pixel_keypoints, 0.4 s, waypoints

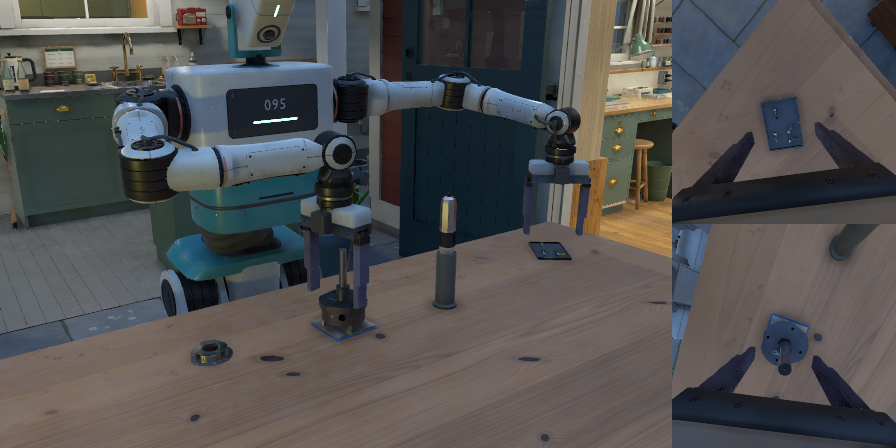R 0 122 1153, 1 95 30, 73 20 -66, 104. L 523 12 1536, 1 95 30, 99 2 -10, 112. Base. Camera 540, -1 -95 -30

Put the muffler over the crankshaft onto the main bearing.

R478495475455579476505606475 L719434500742507500686505500 B500500500
